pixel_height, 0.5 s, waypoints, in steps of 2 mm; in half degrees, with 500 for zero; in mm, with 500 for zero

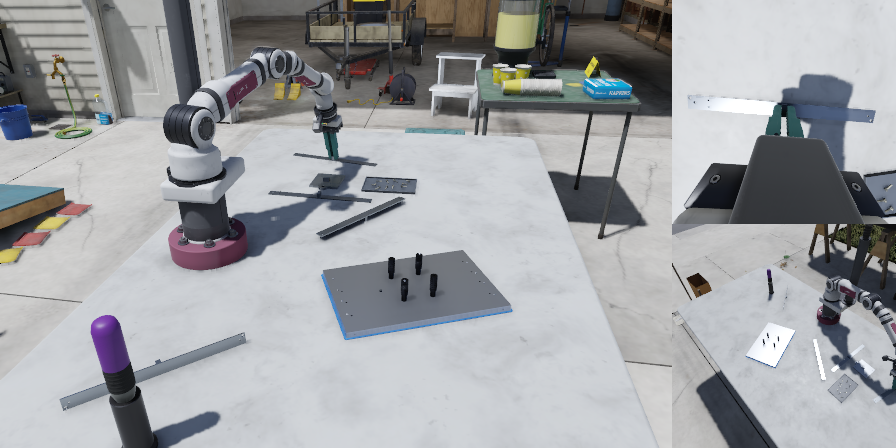R -24 576 1580, 11 96 25, 91 0 -41, 7. Camera 1355, -1 46 89, 100 3 0

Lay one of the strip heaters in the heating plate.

R343148404497496499493
